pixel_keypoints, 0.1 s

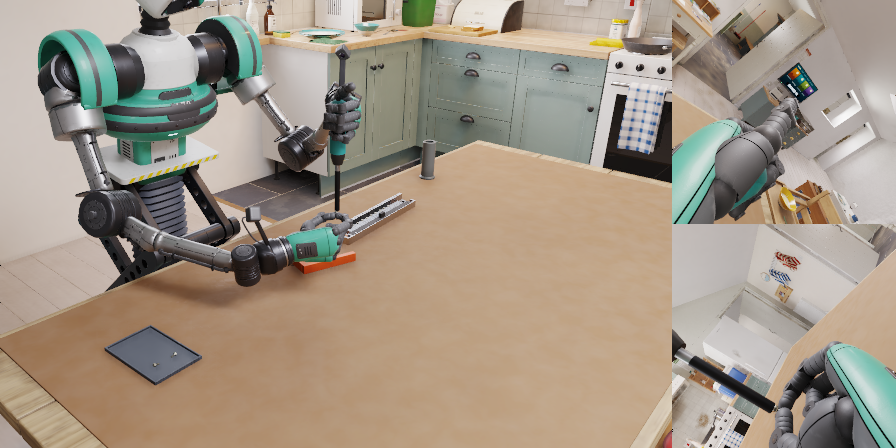R 5 -19 1284, 41 -51 75, 90 15 -40, 0, tips 17 40 106, 19 52 108, 7 45 63, -10 43 56, -22 41 51. L -36 -201 1150, -67 27 -70, -75 -27 61, 0, tips 65 -96 79, 21 -45 80, 5 -43 81, -11 -36 77, -29 -50 77. Base. Camera 658, 1 -91 -41

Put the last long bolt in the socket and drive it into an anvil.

R475533500497484500506486500t504517487i503485490m500499501r500500500l500500500 L521320500476332500483335500t500500500i500499498m500499497r500499496l500500500
